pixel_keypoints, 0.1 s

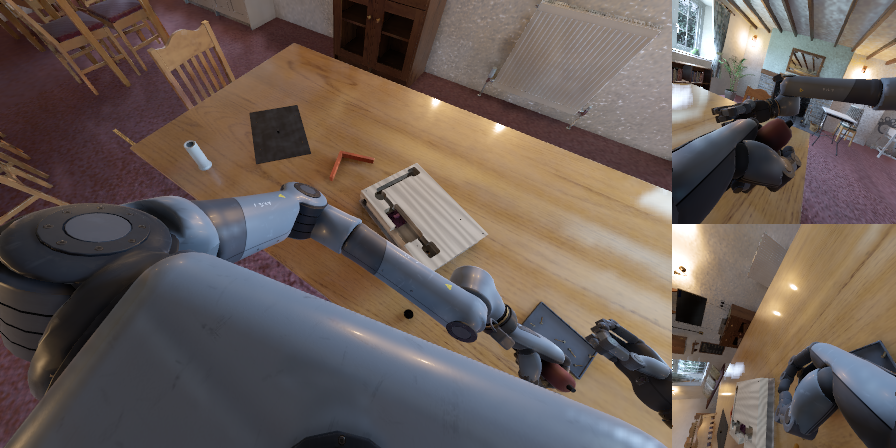R 523 209 460, -75 -59 30, 55 -28 79, 0, tips 18 39 107, 24 50 109, 6 43 72, -13 41 64. L 367 307 410, 9 99 8, -99 8 11, 0, tips 38 -59 105, 24 -37 70, 6 -36 69, -13 -33 63. Base. Head 21 62. Camera 647, 0 -47 -88

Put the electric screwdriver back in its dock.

R827723500t500500500i500500500m500500499r500500500 L707658467702756469715756469t499497498i497492486m504489491r503489490 B500500500
